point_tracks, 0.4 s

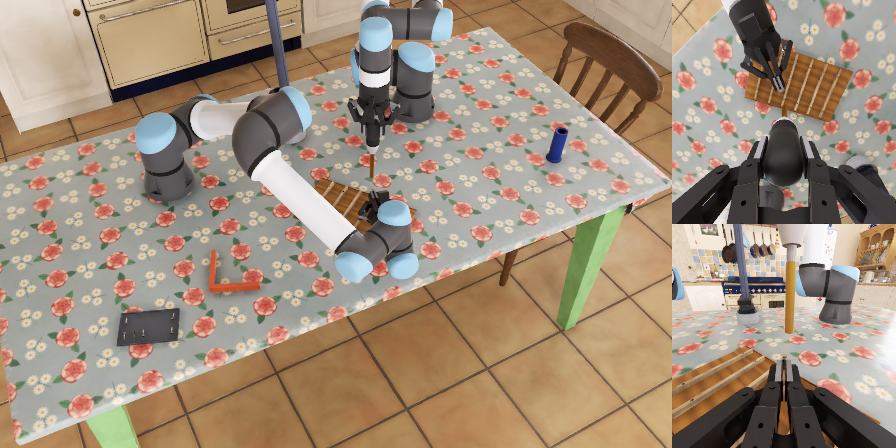R 107 -71 1836, -21 -62 76, 98 -17 13, 2. L 97 -252 1732, 2 69 72, -98 -11 14, 36. Camera 2151, -1 -68 -73
0: (385.0, 224.4, 1.745)
1: (369.8, 198.1, 1.835)
2: (377.4, 196.8, 1.838)
10: (373.3, 87.9, 1.645)
11: (361.7, 125.4, 1.736)
12: (382.9, 127.4, 1.728)

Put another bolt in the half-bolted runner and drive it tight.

0: (384.9, 218.7, 1.786)
1: (369.7, 192.8, 1.874)
2: (376.6, 191.6, 1.877)
10: (373.4, 92.8, 1.659)
11: (363.7, 130.0, 1.749)
12: (381.2, 131.6, 1.743)
